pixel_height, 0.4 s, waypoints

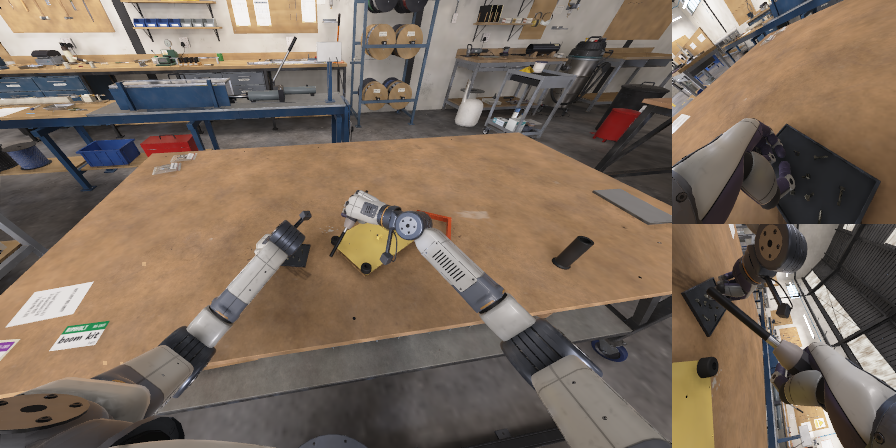R 42 435 549, -24 56 79, -89 -44 5, 0, tips 35 64 103, 20 38 68, 5 37 68, -9 33 64, -21 31 61. L -195 586 493, 5 98 17, 86 4 -51, 0, tips 18 -36 105, 18 -59 108, 7 -43 73, -10 -40 66, -21 -39 59. Base. Head 12 42. Camera 584, 0 67 74, 100 0 0

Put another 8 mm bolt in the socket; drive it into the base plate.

R349209149499500500500t499502499i501509489m500509489r499510488l499510485 L277254002500500500507t500506502i500499500m500501500r500500500l500500500 B500500500 E500500
